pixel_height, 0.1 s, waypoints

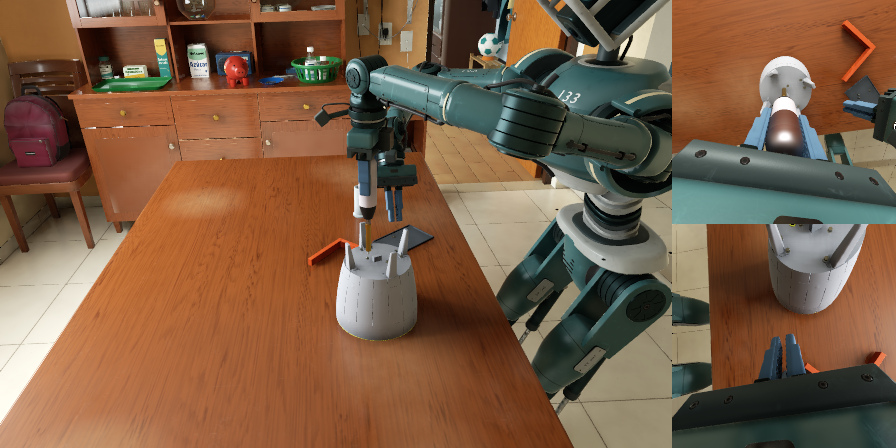R 127 562 1056, 5 85 -52, -99 -2 -13, 7. L 53 398 882, 1 100 0, 35 -1 94, 36. Base. Camera 716, -1 48 88, 100 3 0

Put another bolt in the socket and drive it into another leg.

R394216143524481505501 L359189318500498500465 B500500500
